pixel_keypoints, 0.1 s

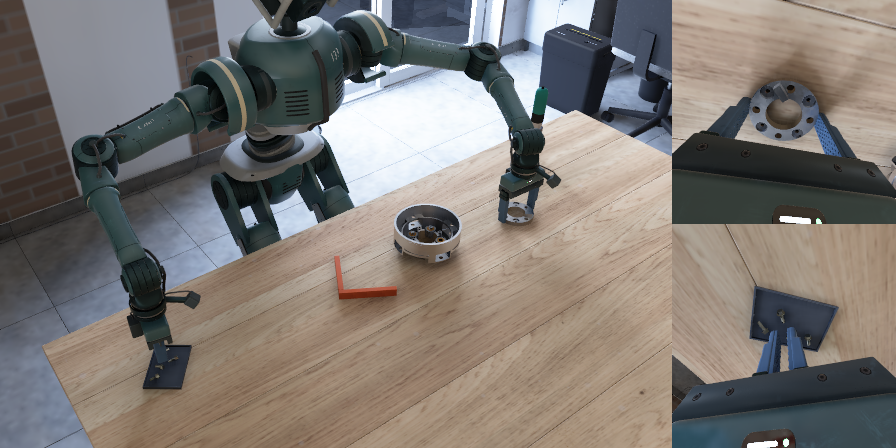R -358 263 1459, 2 79 61, 42 55 -72, 11. L 468 -34 1853, 2 79 61, -84 35 -42, 89. Base. Camera 1130, -2 -79 -61

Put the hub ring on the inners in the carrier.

L685417496665484497692465495
